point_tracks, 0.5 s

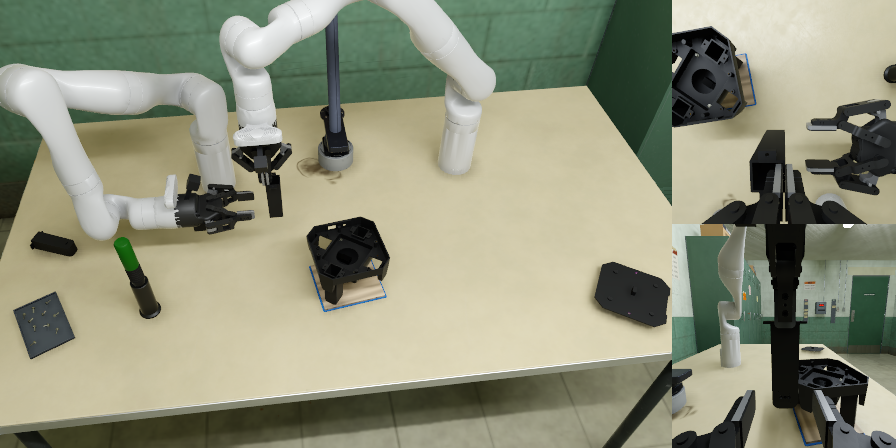R -203 -41 1326, 99 -8 7, 11 73 -68, 53. L -151 -105 1264, 2 68 73, -99 10 -7, 2. Camera 1121, -1 -68 -73
0: (188.9, 209.1, 1.317)
1: (243.4, 193.4, 1.351)
2: (243.7, 216.4, 1.302)
10: (257.5, 128.2, 1.177)
11: (258.7, 173.8, 1.264)
12: (268.9, 172.9, 1.265)

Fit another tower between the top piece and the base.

0: (174.5, 199.4, 1.280)
1: (230.9, 193.3, 1.337)
2: (230.7, 217.7, 1.286)
10: (274.2, 133.2, 1.165)
11: (274.7, 178.6, 1.253)
12: (284.2, 178.4, 1.253)
